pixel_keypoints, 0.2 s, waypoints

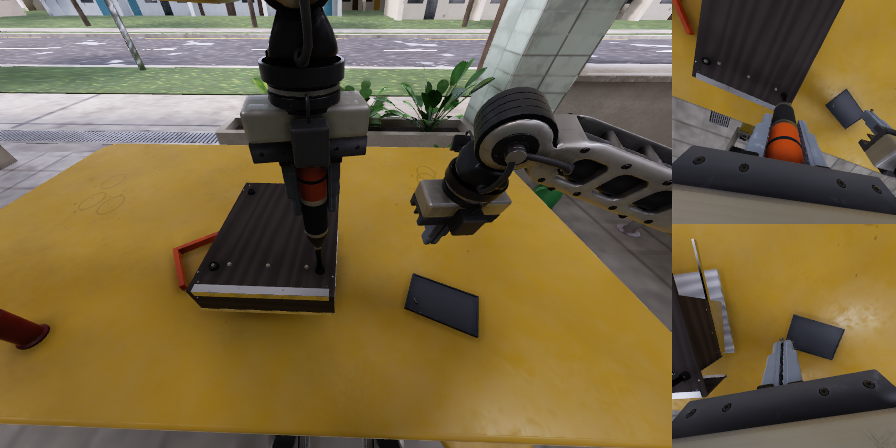R 168 22 397, -3 55 83, 100 -4 6, 2. L -28 -28 290, 0 70 71, 99 -11 12, 34. Base. Head 0 45. Camera 482, 0 -71 -71

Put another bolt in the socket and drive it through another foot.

R631429450587502467595501471 L469321512494466506460471511 B500500500 E501500
